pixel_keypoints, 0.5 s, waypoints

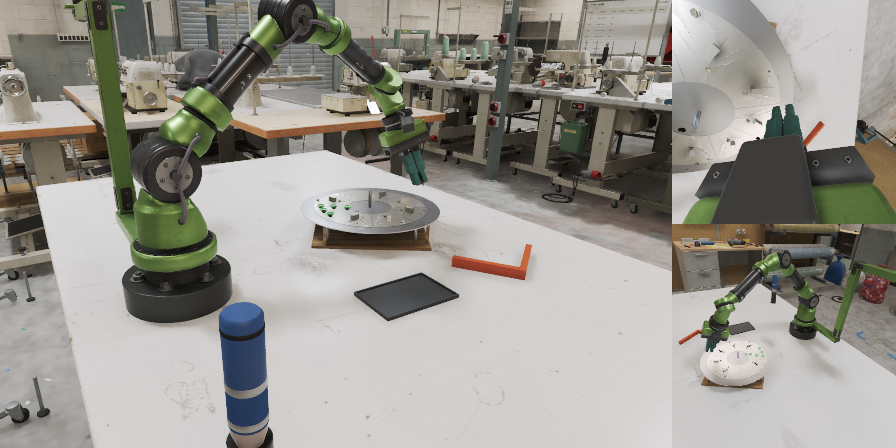R 185 -102 1091, 37 89 25, 90 -42 16, 6. Camera 401, 1 -94 -35

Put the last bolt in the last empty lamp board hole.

R574359533572437537579435540
